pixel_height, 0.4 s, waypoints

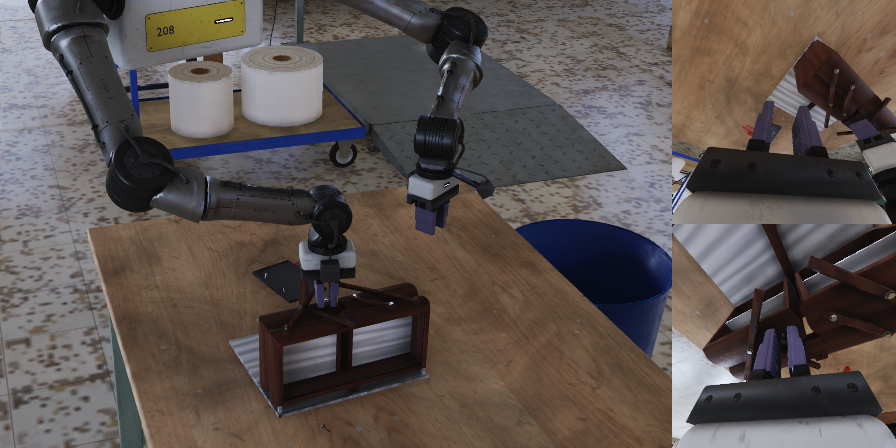R 5 992 1613, 0 100 0, 99 0 14, 12. L 197 896 1724, 0 100 0, -62 0 -78, 26. Base. Camera 1174, 1 46 89, 100 -2 0

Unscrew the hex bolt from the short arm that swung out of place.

R325295183500610500488 L430222279 B500500500
